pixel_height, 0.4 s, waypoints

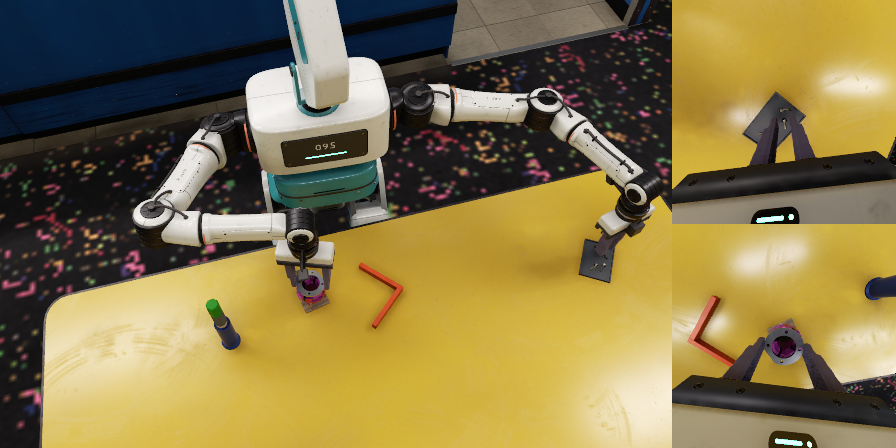R -126 1285 664, 0 100 0, -99 0 12, 71. L 639 1343 776, 1 100 0, 89 -1 46, 22. Base. Camera 1379, -4 84 54, 100 5 0

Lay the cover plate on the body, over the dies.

R309282088500501500494 L604246037500502500500 B500500500
